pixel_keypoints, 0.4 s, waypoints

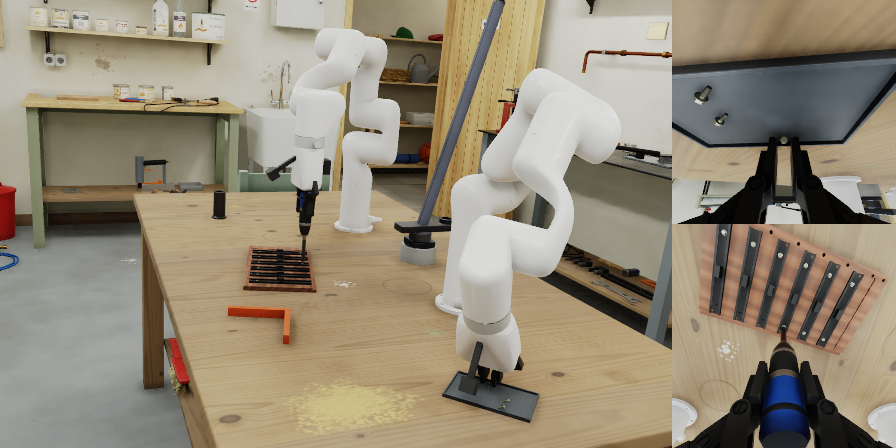R -78 -48 1605, -8 96 27, -41 -28 87, 31. L 273 260 1116, 20 74 65, -85 -20 48, 13. Camera 560, 7 -96 -27

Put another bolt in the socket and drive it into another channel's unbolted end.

R472401499470471508467468491 L649653500644714499660720501
